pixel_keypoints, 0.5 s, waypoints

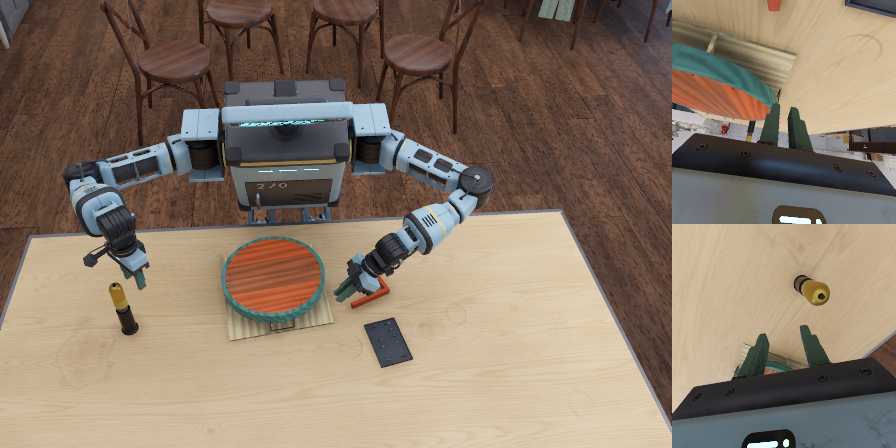R -524 144 1588, -3 69 72, -77 -47 43, 44. L 11 202 1729, -68 64 37, 26 68 -69, 13. Base. Camera 1495, 3 -70 -71

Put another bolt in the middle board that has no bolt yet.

R289535500307590500292571500 L579589510550634503545621502 B500500500
